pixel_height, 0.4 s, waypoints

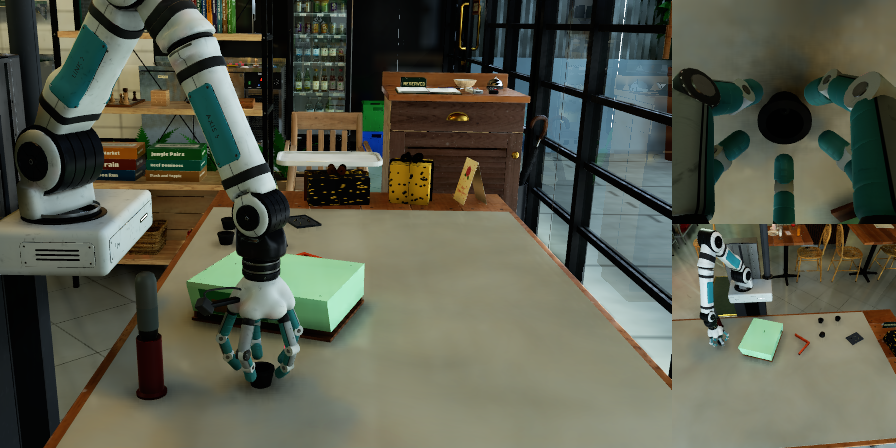R -112 534 1081, -1 100 1, 34 0 94, 62, tips 0 -39 147, 37 -12 147, 23 31 146, -23 31 146, -37 -12 146. Base. Camera 573, 0 27 96, 100 -2 0

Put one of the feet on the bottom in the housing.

R260371022500500500500t500500499i500500500m500500500r500500500l500500500 B500500500
